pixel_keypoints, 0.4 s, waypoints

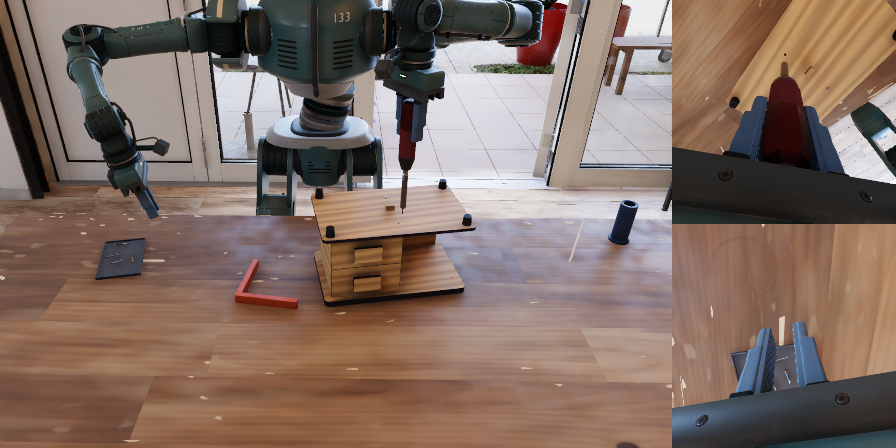R -397 -31 1208, 26 79 56, 24 51 -83, 18. L 135 -170 1023, 0 85 53, -56 -44 71, 31. Base. Camera 753, 0 -85 -53

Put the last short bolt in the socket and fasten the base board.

R269435520284500517285512518 L576267504568361493575366514 B501500500
